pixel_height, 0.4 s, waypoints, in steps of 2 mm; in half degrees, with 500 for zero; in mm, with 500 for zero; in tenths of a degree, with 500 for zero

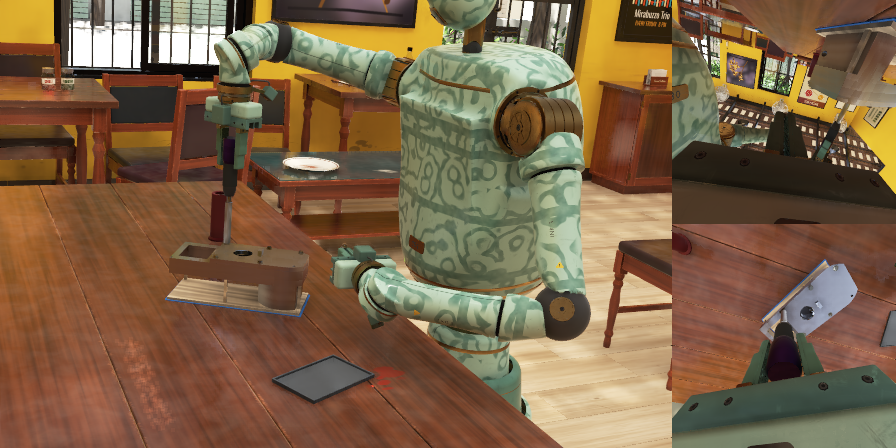R -178 394 1698, -1 100 -1, 80 0 -60, 35. L 62 533 1585, -32 0 95, -95 0 -32, 4. Base. Camera 1423, 2 29 96, 100 -8 0

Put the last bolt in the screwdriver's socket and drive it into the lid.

R237143533500500500490 L345253445500500500496 B500500500
